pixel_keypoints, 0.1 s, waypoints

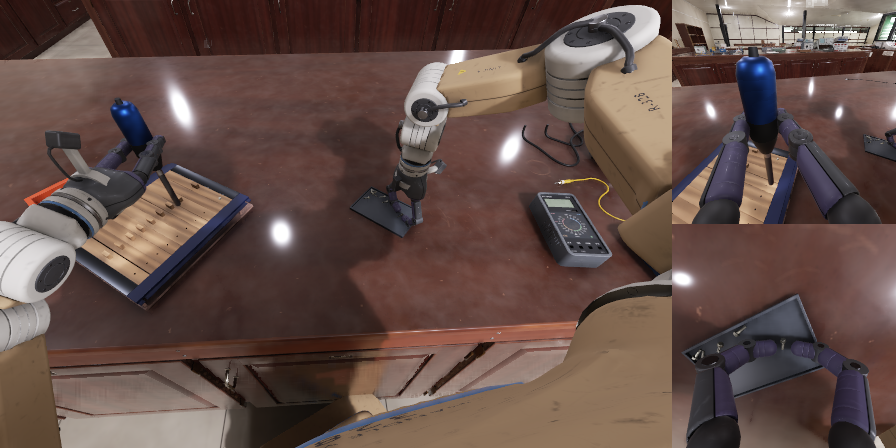R 155 -18 717, 0 64 77, 41 70 -58, 14, tips 0 -16 130, 0 15 131. L -279 -124 466, 17 -69 70, 98 11 -13, 23, tips 0 -5 151, 0 -44 156. Base. Head -28 50. Camera 544, 0 -64 -77

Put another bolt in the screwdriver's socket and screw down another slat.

R573432501559482499566494504t500500500i500500500 L266451502330381501313379498t505445451i496571482 B500500501 E501500
